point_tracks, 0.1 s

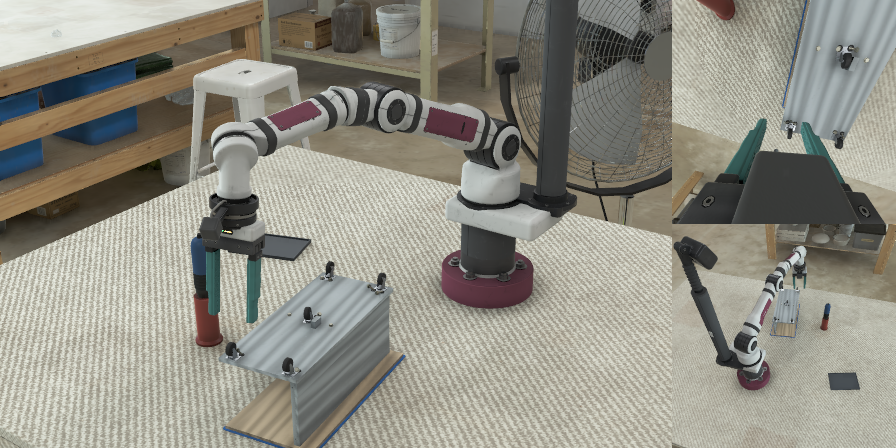R -150 125 1455, -4 94 33, 92 16 -35, 50. Camera 887, -3 -91 -41
0: (232.8, 231.2, 1.416)
1: (210.8, 304.2, 1.467)
2: (253.7, 313.4, 1.443)

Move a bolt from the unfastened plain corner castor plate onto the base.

0: (233.4, 241.7, 1.402)
1: (212.8, 313.8, 1.458)
2: (250.7, 326.8, 1.421)
